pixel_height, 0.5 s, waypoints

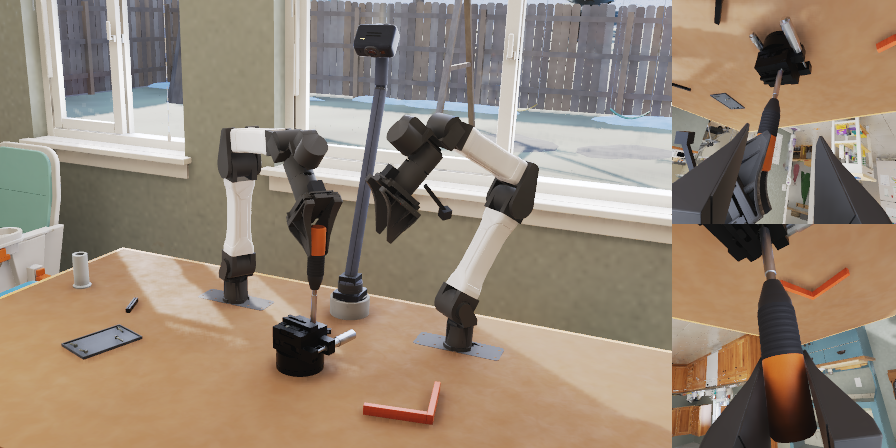R -30 469 1409, 34 69 -64, 86 4 50, 36. L 114 437 1436, -63 76 -18, 28 0 -96, 64. Camera 728, 1 28 96, 100 -2 0

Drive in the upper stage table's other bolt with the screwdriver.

R316250259503501501490 L386232291500500500500
